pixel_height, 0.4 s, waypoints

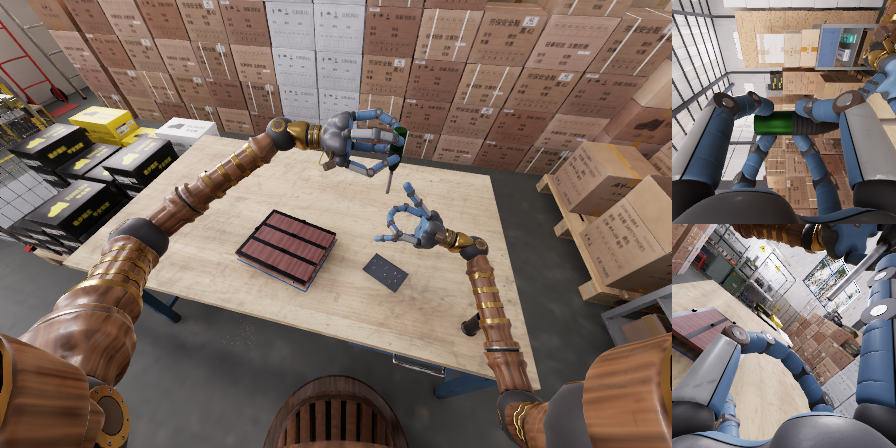R 165 577 517, -92 -19 33, 34 0 94, 0, tips 0 -7 162, 134 0 167, 0 8 162, -137 0 165. L 143 330 526, 99 0 -16, -11 71 -70, 44, tips 0 34 177, 32 1 178, -2 -30 177, -31 -1 178. Base. Head 0 50. Camera 836, 0 77 64, 100 0 0

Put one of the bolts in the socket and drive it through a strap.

R387214259499500499500t500500499i506500496m500499499r498500499 L397165449500494501485t497476488i468481481m519533479r533518479 B500500500 E499501
